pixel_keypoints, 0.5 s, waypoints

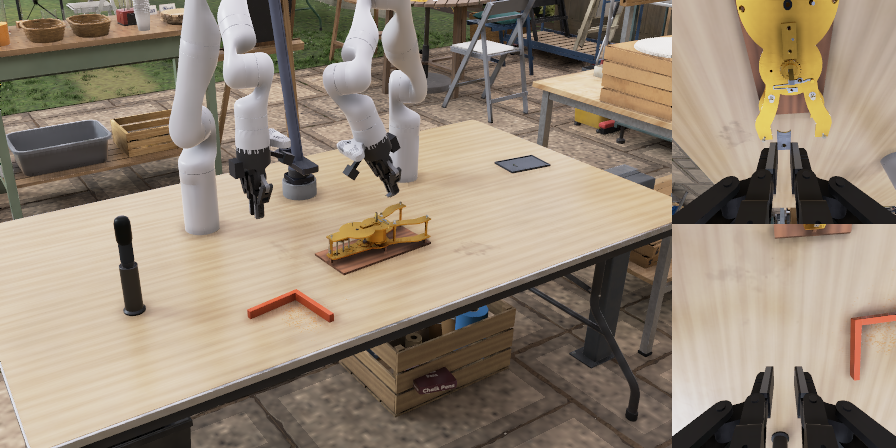R -180 -41 1682, 1 90 44, 53 37 -77, 19. L 133 -96 1810, 35 72 60, -52 -38 77, 11. Camera 876, -1 -90 -44

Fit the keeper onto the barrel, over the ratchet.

R417397500 L541380509552445495553450498
